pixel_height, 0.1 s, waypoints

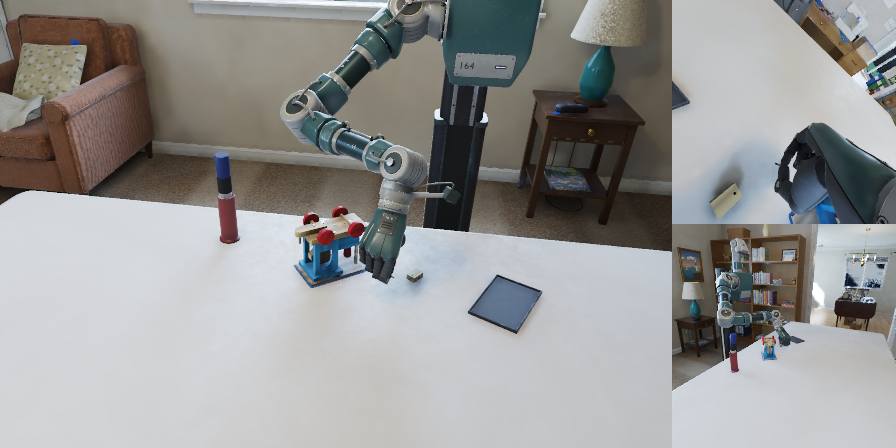R 111 632 856, -1 99 13, -37 12 -92, 0, tips 18 40 106, 19 53 108, 7 44 71, -10 40 63, -21 40 57. Base. Camera 662, 1 51 86, 100 -1 0

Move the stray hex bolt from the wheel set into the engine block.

R392272037505471514500t500501500i501499500m500500499r500500500l501500500 B500501500
